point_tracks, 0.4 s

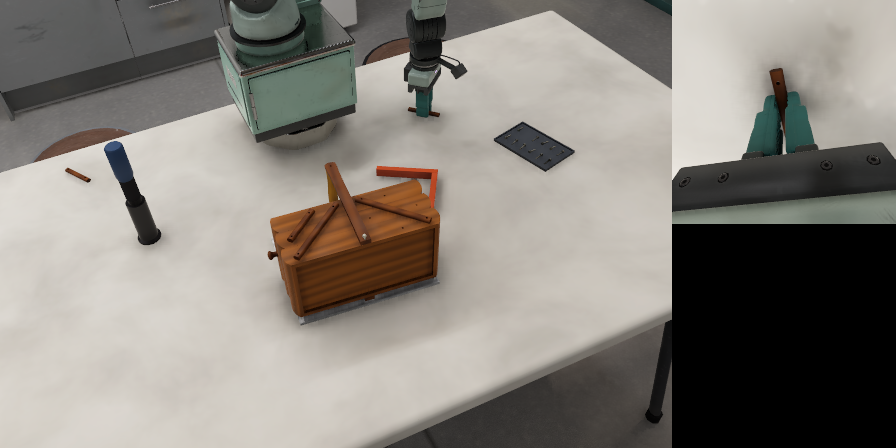R 212 -276 1543, 8 71 70, -42 66 -62, 11. Camera 920, -8 -71 -70
0: (423.9, 64.6, 1.458)
1: (425.1, 105.0, 1.552)
2: (420.8, 112.0, 1.533)

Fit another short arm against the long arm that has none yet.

0: (423.9, 63.8, 1.457)
1: (424.4, 105.4, 1.548)
2: (421.6, 110.0, 1.535)
